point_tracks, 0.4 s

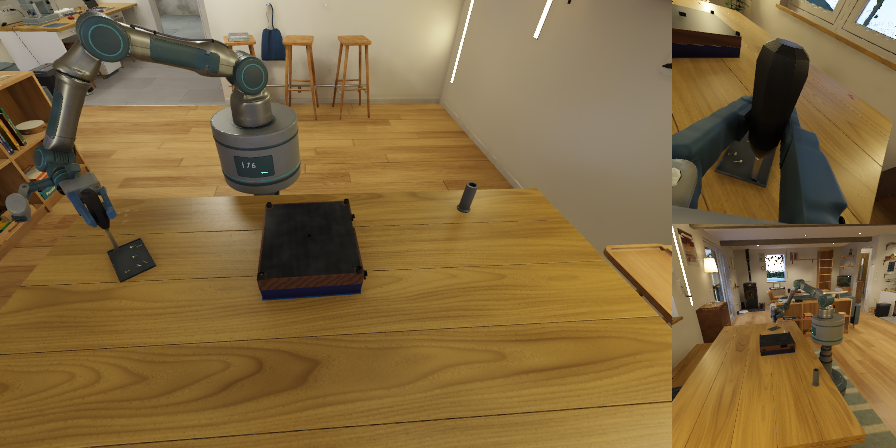R -654 -11 831, 66 71 -26, -69 43 -58, 31. Base. Camera 1467, 2 -75 -67
0: (73.7, 188.9, 0.862)
1: (103.9, 215.1, 0.846)
2: (82.2, 223.1, 0.817)
base: (0.000, 0.000, 0.000)

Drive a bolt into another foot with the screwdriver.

0: (70.2, 188.9, 0.860)
1: (94.3, 217.8, 0.836)
2: (85.6, 221.0, 0.824)
